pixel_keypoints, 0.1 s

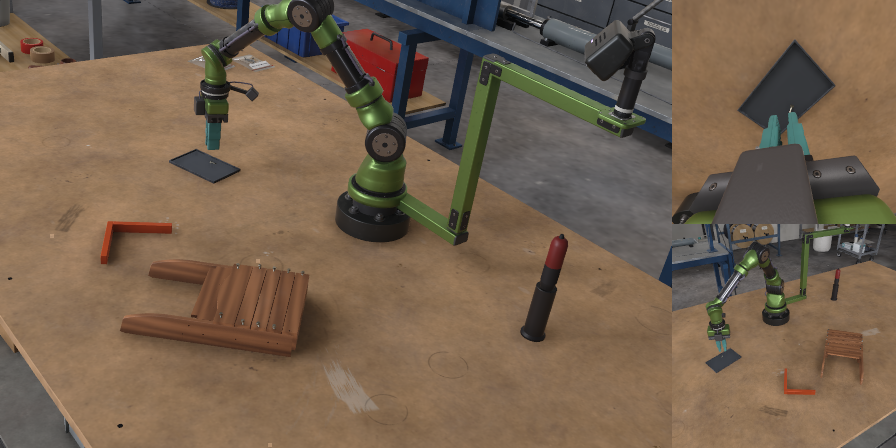R -297 -196 1976, -12 85 51, -30 -52 80, 14. Camera 1696, 11 -85 -51

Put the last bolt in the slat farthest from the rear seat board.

R381309501378383501378374502
